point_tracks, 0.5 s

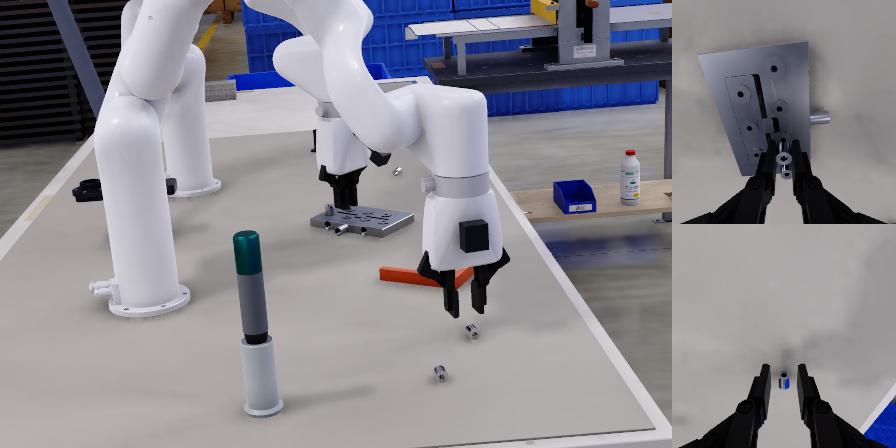R 176 98 1437, 7 95 30, 97 -14 20, 28. L 17 -55 1929, 7 95 30, -68 27 -68, 16. Camera 588, -7 -95 -30
0: (460.8, 211.1, 1.401)
1: (447.3, 297.7, 1.432)
2: (480.7, 292.3, 1.442)
10: (339.8, 128.8, 1.893)
11: (337.7, 195.2, 1.917)
12: (350.8, 190.4, 1.941)

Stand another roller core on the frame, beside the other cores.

0: (464.0, 230.3, 1.399)
1: (450.6, 316.6, 1.430)
2: (484.1, 311.0, 1.440)
10: (340.7, 136.3, 1.898)
11: (341.6, 201.4, 1.927)
12: (349.2, 198.6, 1.941)
